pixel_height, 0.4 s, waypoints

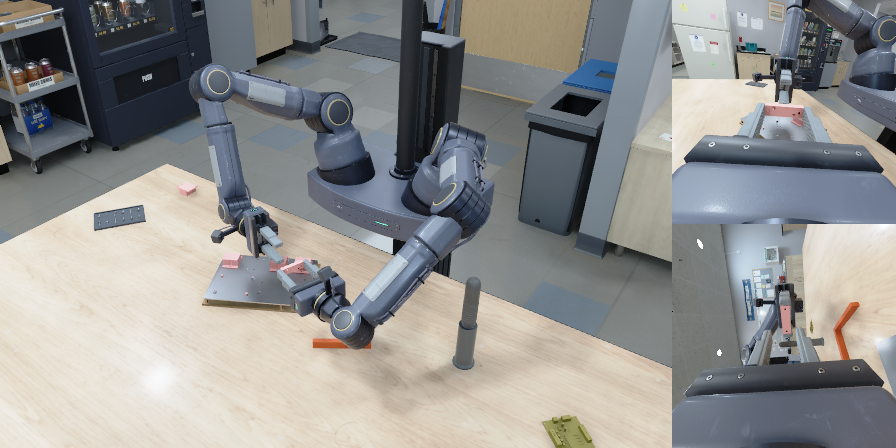R -148 825 1159, 55 0 -84, 0 100 0, 34. L -105 830 1092, -55 0 84, 84 0 55, 54. Base. Camera 1007, -1 54 84, 100 2 0

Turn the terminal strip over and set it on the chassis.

R288265177500496499500 L294270177500500500490 B500500500
